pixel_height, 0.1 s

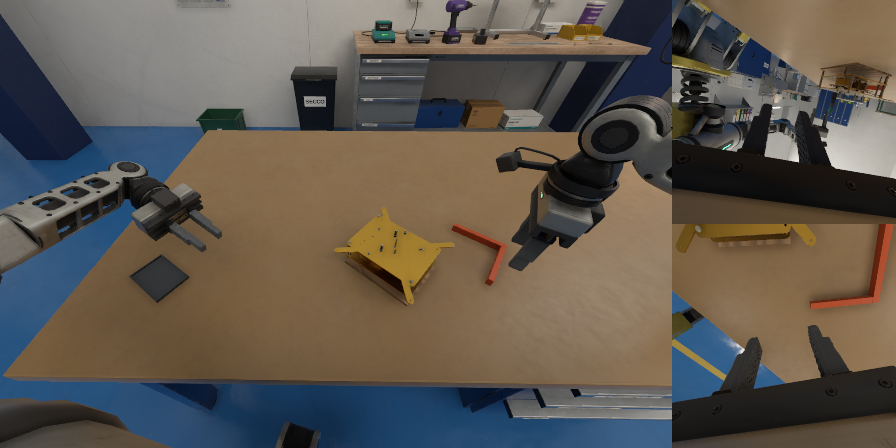R 311 331 270, -3 100 0, 51 2 86, 54. L -249 364 325, 82 32 -47, 50 0 87, 28. Base. Head 14 45. Camera 504, 0 71 71, 100 0 0

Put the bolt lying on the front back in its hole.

R490243162501482502492 L207237139 B500500500
